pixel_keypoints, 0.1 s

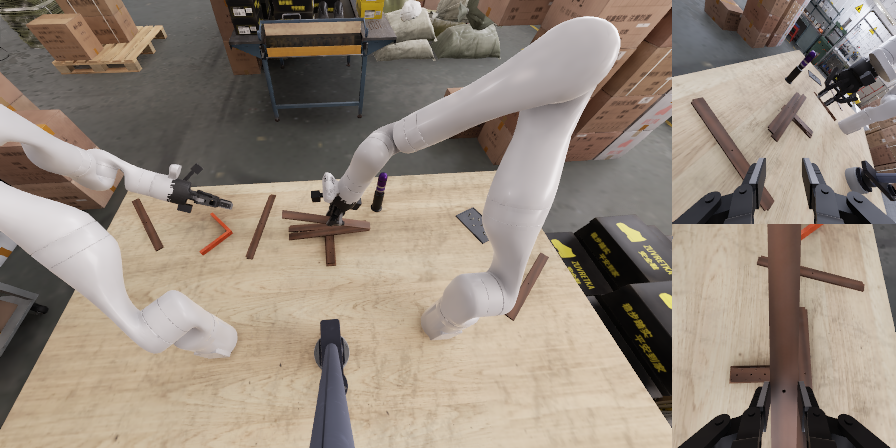R -16 -23 804, -35 46 81, -6 -88 48, 28. L -361 -66 790, 84 24 49, 44 21 -87, 38. Camera 814, 0 -56 -83

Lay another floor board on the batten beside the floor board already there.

R502468518494503527493489520 L339450507381471516379469513
